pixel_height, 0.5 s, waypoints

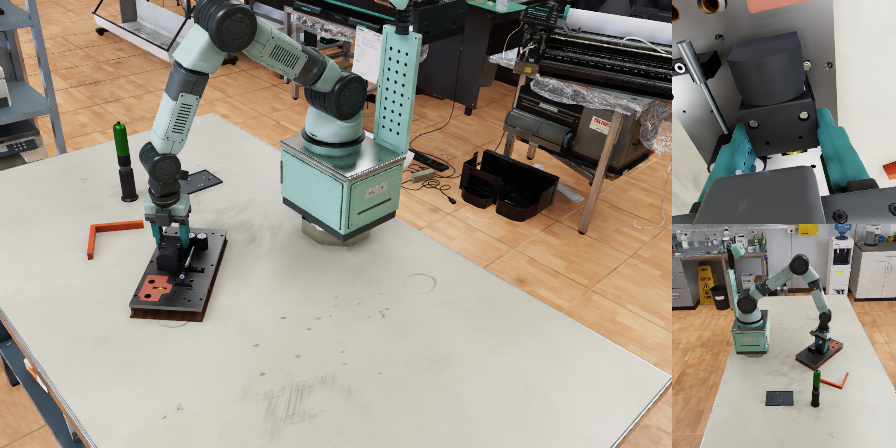R -346 852 1216, 1 99 11, -100 0 4, 51. Camera 933, 3 54 84, 100 -5 0

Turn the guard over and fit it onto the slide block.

R172239081500499500515
